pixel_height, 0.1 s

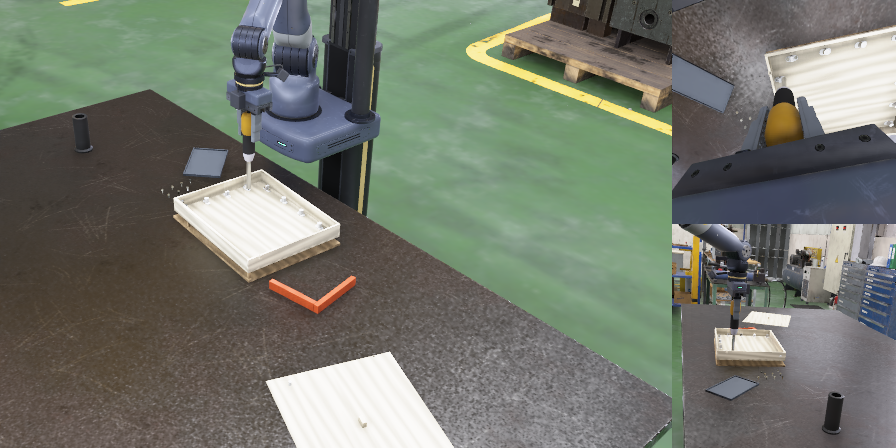R -159 878 1768, -1 100 0, 71 1 -70, 36. Base. Camera 1062, 3 54 84, 100 -5 0

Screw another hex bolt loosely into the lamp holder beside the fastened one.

R248133180500500500464 B500500500
